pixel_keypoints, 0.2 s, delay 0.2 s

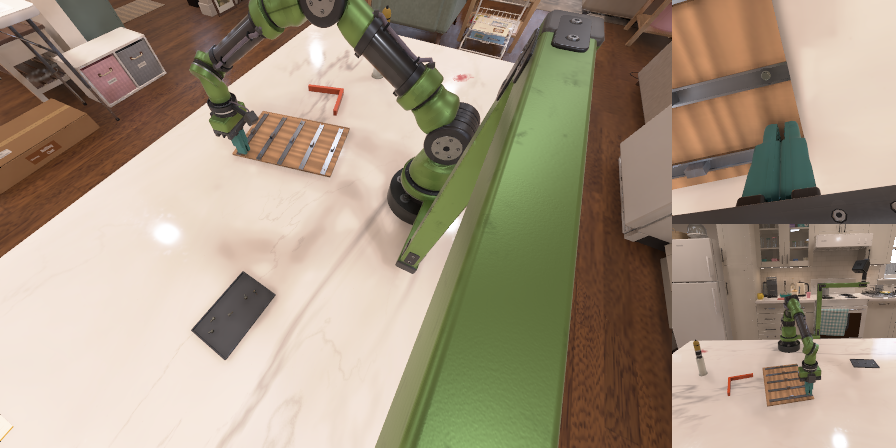R -276 -226 714, 1 50 87, -34 81 -47, 5. Camera 530, 0 -50 -87

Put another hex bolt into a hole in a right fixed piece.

R389334499408386494403390504
